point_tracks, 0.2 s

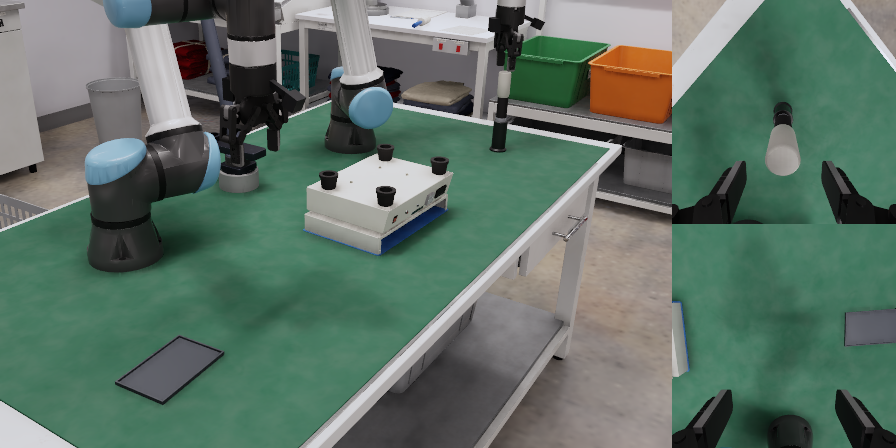R -133 -122 1225, -1 91 42, -56 35 -75, 85. L 465 -444 2004, 0 91 42, 19 41 -89, 66. Camera 704, 1 -90 -43
0: (252.4, 79.0, 1.174)
1: (274.9, 141.7, 1.264)
2: (234.4, 158.8, 1.185)
10: (509.1, 15.7, 1.954)
11: (511.3, 64.1, 1.966)
12: (498.8, 57.4, 2.043)

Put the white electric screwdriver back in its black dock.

0: (252.3, 79.0, 1.174)
1: (274.8, 141.7, 1.264)
2: (234.4, 158.9, 1.185)
10: (511.0, 1.3, 1.939)
11: (512.8, 50.2, 1.950)
12: (500.2, 44.1, 2.027)
